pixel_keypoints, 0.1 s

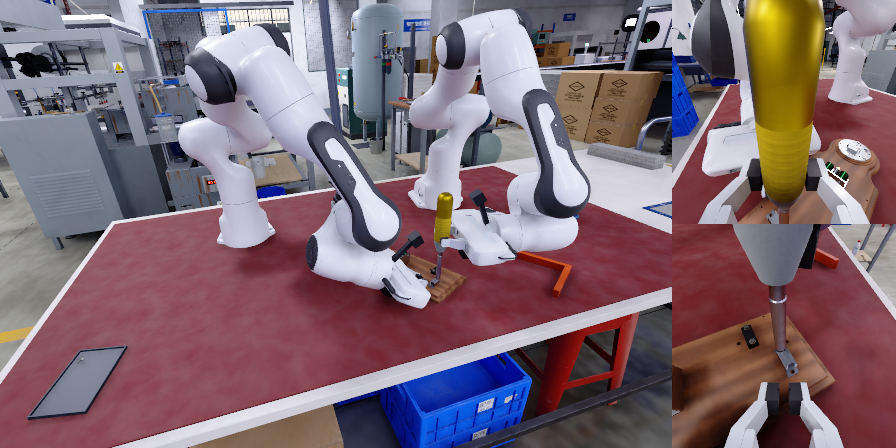R 196 132 800, 88 27 40, 27 41 -87, 8. L 244 29 770, -100 5 1, -1 -44 90, 33. Camera 519, -6 -90 -44

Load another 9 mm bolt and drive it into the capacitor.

R540566500578576504585588496 L658515501604516482607521520
